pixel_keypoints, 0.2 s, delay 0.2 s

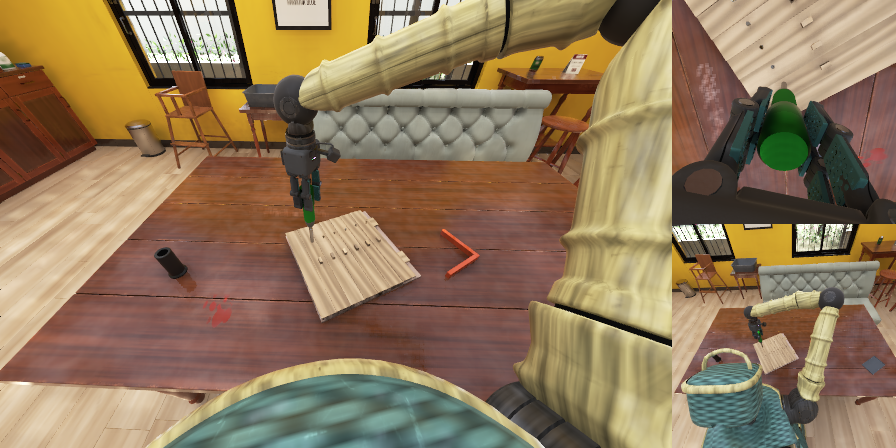R -76 -68 591, 0 73 69, -36 64 -68, 36. Base. Camera 549, 0 -72 -69

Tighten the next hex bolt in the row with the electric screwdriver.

R474375478478440461476446502 B500500500
